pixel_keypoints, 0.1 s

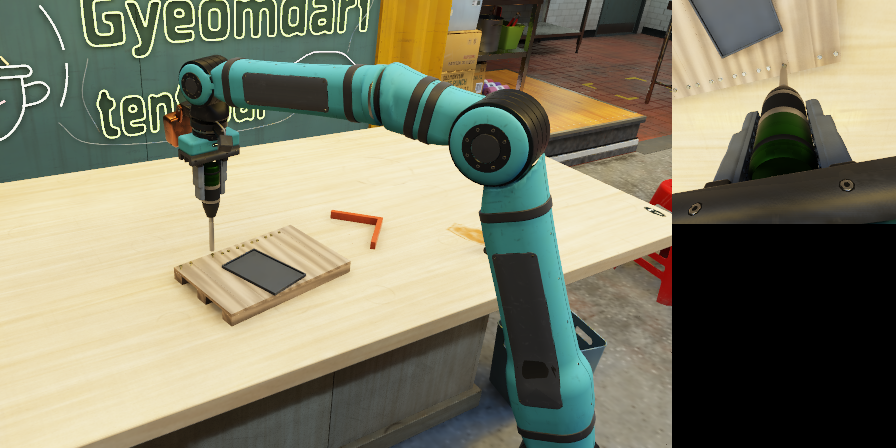R -253 -68 1241, -8 87 48, -73 28 -63, 38. Base. Camera 725, 7 -88 -47

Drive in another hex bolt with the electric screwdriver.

R373363498382444495365452503 B500500500
